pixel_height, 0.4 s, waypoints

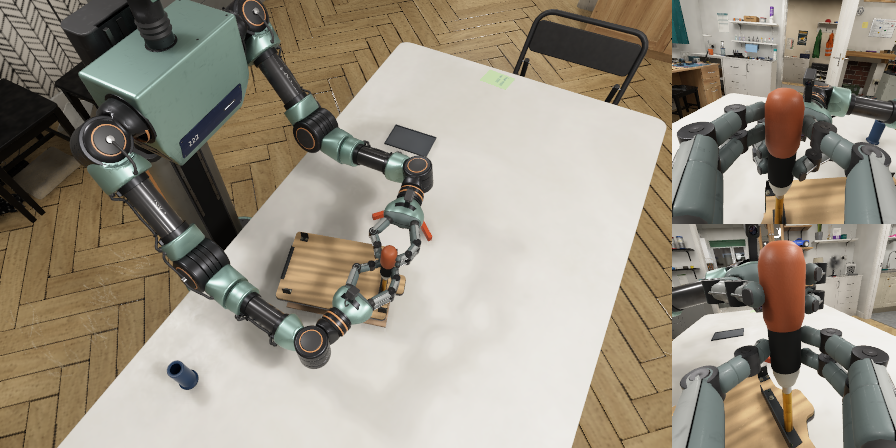R 64 881 465, 67 1 75, 75 2 -67, 22, tips 0 -19 144, 12 21 146, -12 20 146. L 71 833 472, -36 1 -93, -93 -3 36, 27, tips 0 22 145, 12 -22 146, -12 -22 146. Base. Camera 1088, -4 83 56, 100 5 0

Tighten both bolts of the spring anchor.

R384268206500500500485t500531483i500474489m500472488 L388254255500500500485t500467483i500527488m500526490 B500500500
